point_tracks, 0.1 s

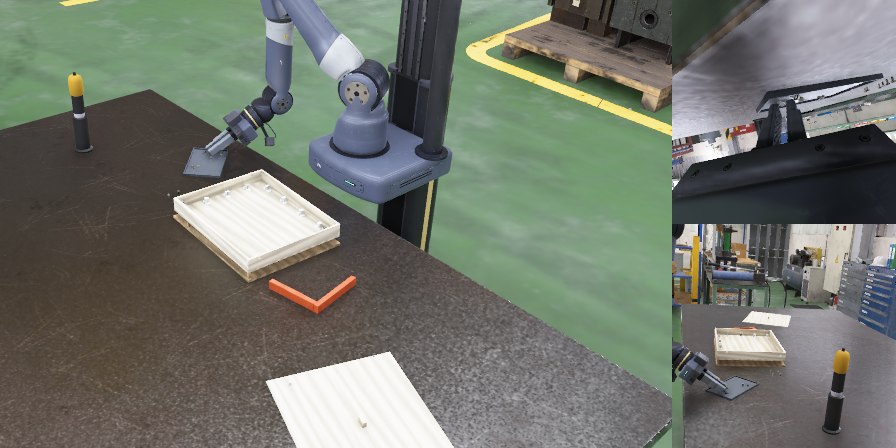R -335 -203 2233, -79 62 -5, 44 50 -75, 10. Base. Camera 1062, 5 -84 -54
0: (246.4, 120.9, 2.238)
1: (209.5, 145.6, 2.244)
2: (213.1, 150.4, 2.221)
base: (0.000, 0.000, 0.000)

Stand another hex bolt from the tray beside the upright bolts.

0: (246.4, 121.2, 2.239)
1: (209.5, 145.8, 2.245)
2: (213.1, 150.7, 2.222)
